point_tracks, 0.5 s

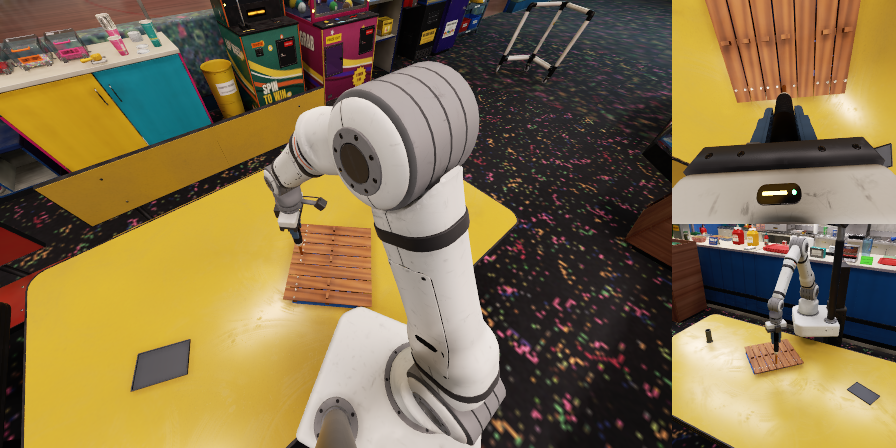R -124 19 702, 0 57 82, -9 82 -57, 29. Base. Head 22 55. Camera 786, 0 -58 -82
0: (289.3, 204.4, 0.603)
1: (297.0, 222.5, 0.716)
2: (294.1, 235.6, 0.687)
base: (0.000, 0.000, 0.000)
head: (0.391, 0.959)

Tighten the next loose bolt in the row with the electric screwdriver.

0: (289.7, 205.9, 0.608)
1: (296.4, 227.5, 0.712)
2: (295.2, 232.8, 0.701)
base: (0.000, 0.000, -0.001)
head: (0.390, 0.958)
